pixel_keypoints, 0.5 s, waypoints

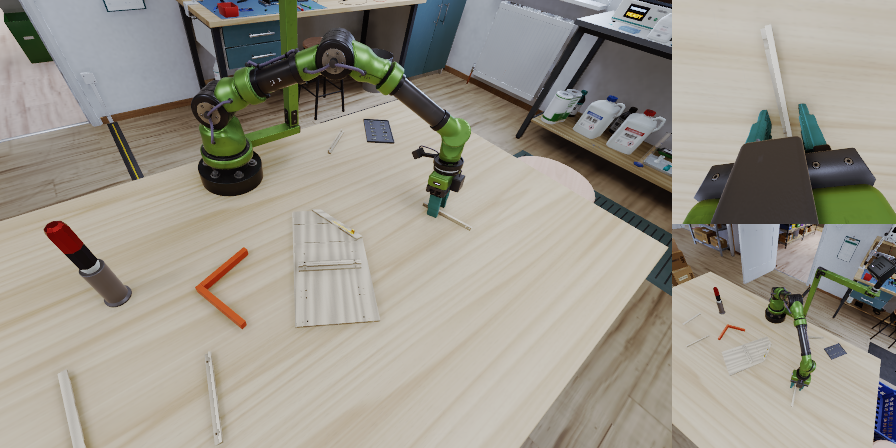R 277 -46 837, 3 73 69, -61 56 -56, 41. Camera 584, 8 -66 -74

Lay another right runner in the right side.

R608418500602469490597477511
